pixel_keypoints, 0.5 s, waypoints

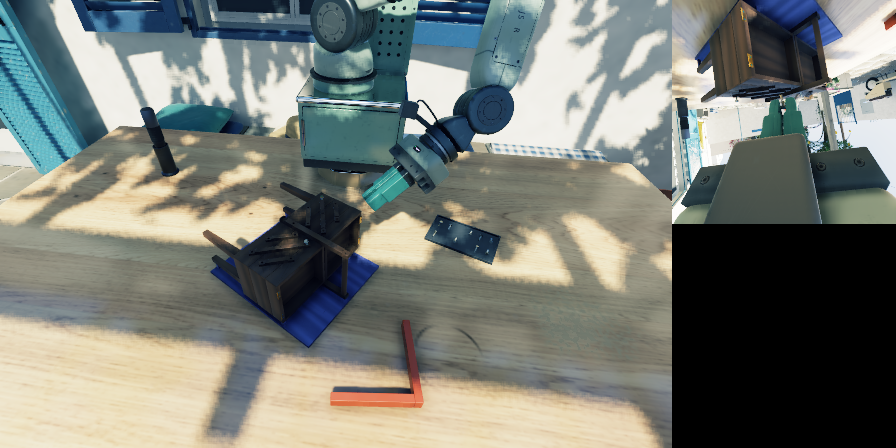R 66 -44 557, -76 62 21, 31 62 -72, 6. Camera 502, 1 -75 -66

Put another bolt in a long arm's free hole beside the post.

R562460488493480468493491473
